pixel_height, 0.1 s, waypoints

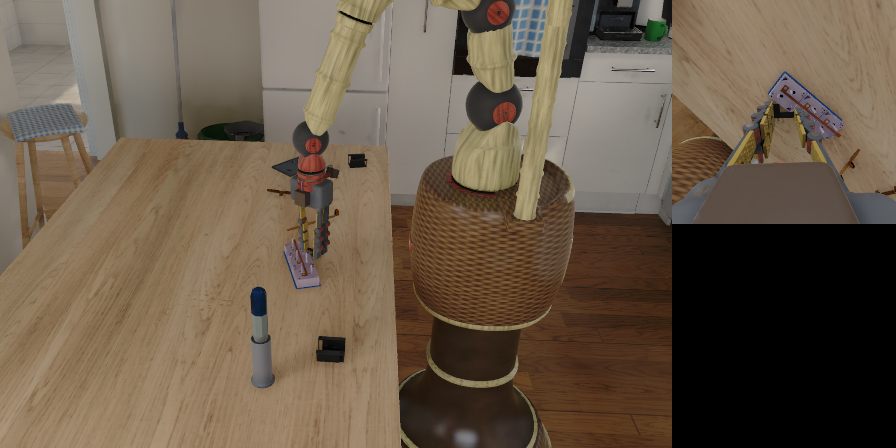R -46 849 1394, 1 100 0, -82 1 57, 32. Base. Camera 944, 1 49 87, 100 -1 0

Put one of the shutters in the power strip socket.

R306240094501456501494
